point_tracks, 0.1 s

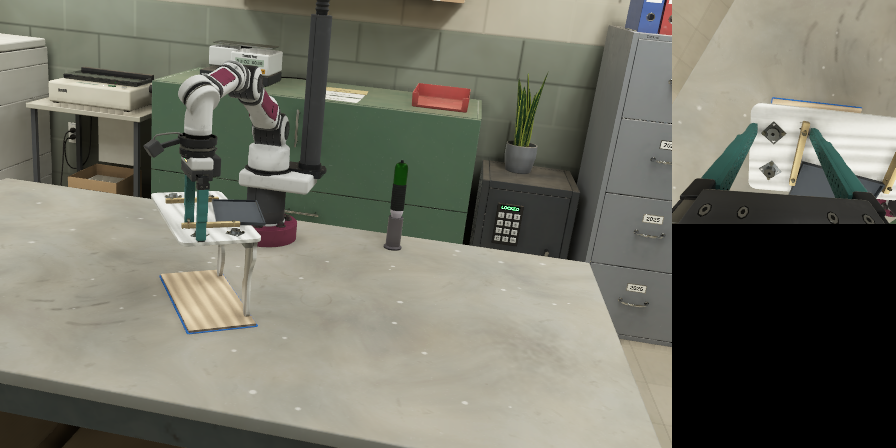R -263 4 1372, -9 94 32, -41 -33 85, 76. Camera 669, 9 -94 -32
0: (196.0, 162.6, 1.334)
1: (200.6, 233.8, 1.331)
2: (187.7, 216.6, 1.413)

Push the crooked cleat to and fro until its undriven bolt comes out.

0: (196.1, 162.1, 1.334)
1: (200.7, 233.3, 1.331)
2: (187.6, 216.2, 1.413)
